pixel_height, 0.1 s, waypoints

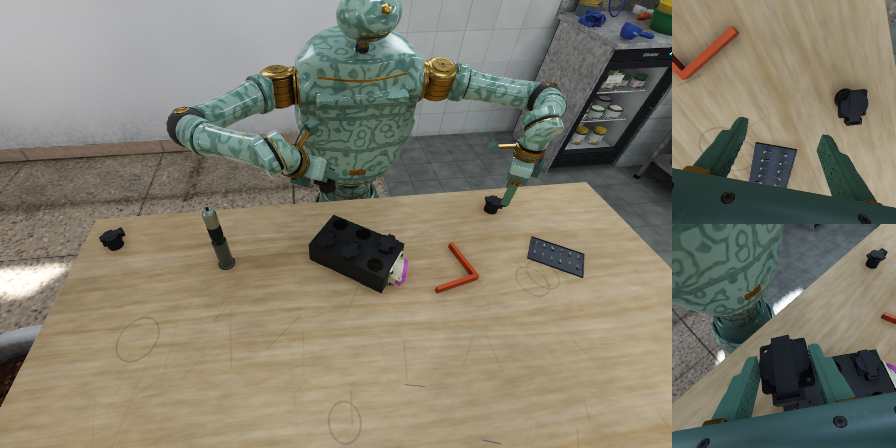R -25 533 687, 47 67 57, 85 -16 -51, 49. L 481 619 719, 0 100 0, 49 0 87, 71. Base. Camera 797, 0 72 69, 100 -1 0

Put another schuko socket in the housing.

R331183228505498495490 L508192178 B500500500
